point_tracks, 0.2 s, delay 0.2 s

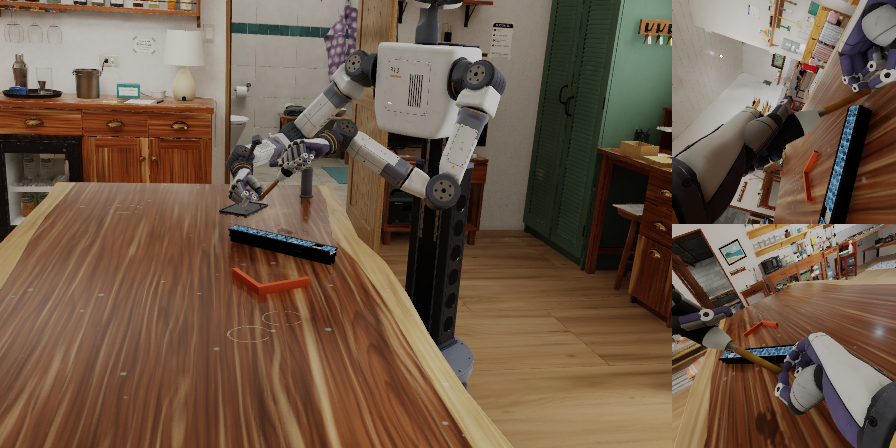R -212 -62 1933, 66 68 -33, -54 12 -83, 0, tips 18 40 106, 19 53 107, 7 45 63, -10 43 56, -22 42 51. L -115 -124 1822, -20 85 -48, 83 41 38, 0, tips 66 -96 78, 21 -32 80, 6 -26 64, -12 -25 55, -27 -28 49. Base. Camera 574, 5 -96 -28
0: (233.6, 173.2, 1.973)
1: (261.8, 200.7, 1.941)
2: (257.3, 201.4, 1.925)
3: (0.018, 0.040, 0.106)
4: (0.019, 0.053, 0.107)
5: (0.007, 0.045, 0.063)
6: (-0.010, 0.043, 0.056)
7: (-0.022, 0.042, 0.051)
10: (302.0, 140.3, 1.879)
11: (294.9, 177.9, 1.825)
12: (288.5, 174.6, 1.818)
13: (0.066, -0.096, 0.078)
14: (0.021, -0.032, 0.080)
15: (0.006, -0.026, 0.064)
16: (-0.012, -0.025, 0.055)
17: (-0.027, -0.028, 0.049)
base: (0.000, 0.000, 0.000)

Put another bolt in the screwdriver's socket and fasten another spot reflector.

0: (230.8, 173.7, 1.962)
1: (262.0, 200.2, 1.943)
2: (258.0, 201.5, 1.925)
3: (0.019, 0.045, 0.104)
4: (0.020, 0.047, 0.104)
5: (0.007, 0.045, 0.064)
10: (308.2, 142.5, 1.883)
11: (292.1, 174.3, 1.816)
12: (285.9, 169.9, 1.813)
13: (0.065, -0.095, 0.080)
14: (0.021, -0.031, 0.075)
15: (0.005, -0.030, 0.061)
16: (-0.012, -0.027, 0.052)
17: (-0.027, -0.028, 0.048)
